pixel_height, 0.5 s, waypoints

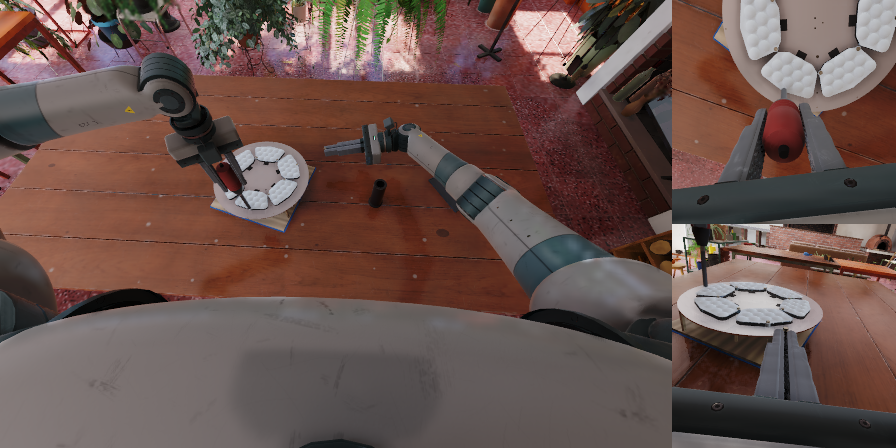R -25 610 559, -98 17 -5, -5 1 100, 2. L -262 507 359, 0 100 0, 89 0 45, 36. Base. Camera 706, 0 90 43, 100 0 0

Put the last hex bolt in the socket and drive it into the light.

R326150095501500501498 L232183194500500501464 B500500500
